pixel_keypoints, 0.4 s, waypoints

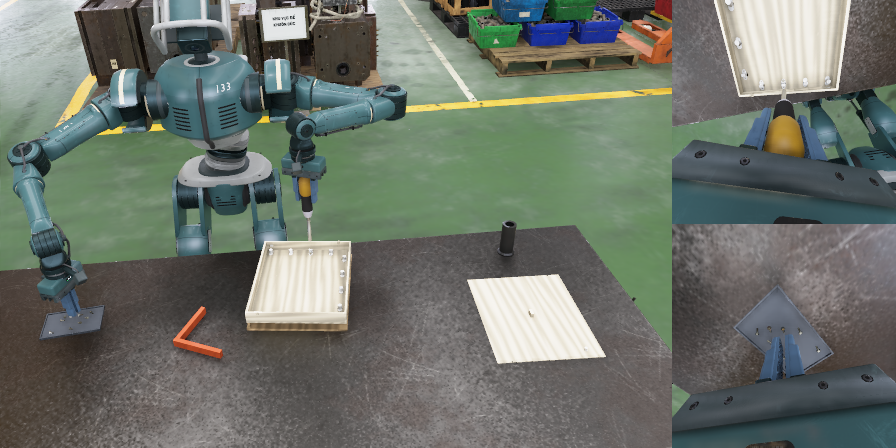R -672 219 1513, 5 83 55, -29 54 -79, 6. L -81 -74 1623, 4 84 55, -94 -16 32, 36. Base. Camera 1035, -4 -83 -55

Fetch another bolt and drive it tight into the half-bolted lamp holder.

R225576505244624507235637503 L466399500466457496473458503 B500500500
